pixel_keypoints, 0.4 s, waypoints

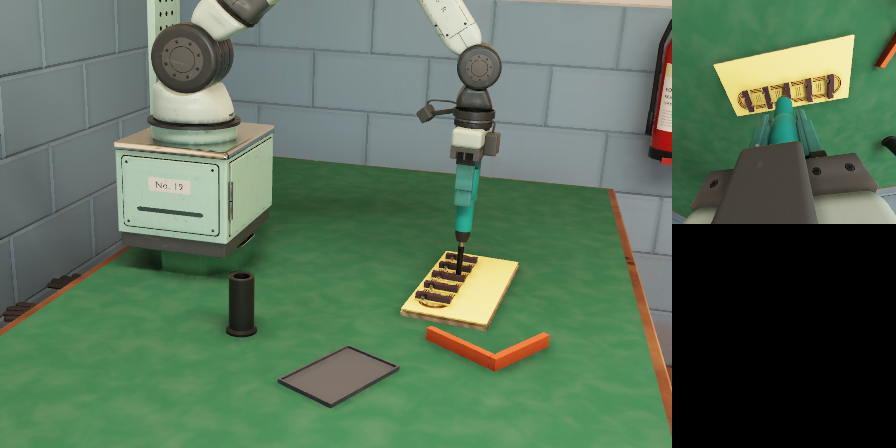R 224 -48 1434, -5 95 31, -36 27 -89, 34. Camera 552, 4 -95 -31

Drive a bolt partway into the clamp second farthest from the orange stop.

R634354500629454490626459511
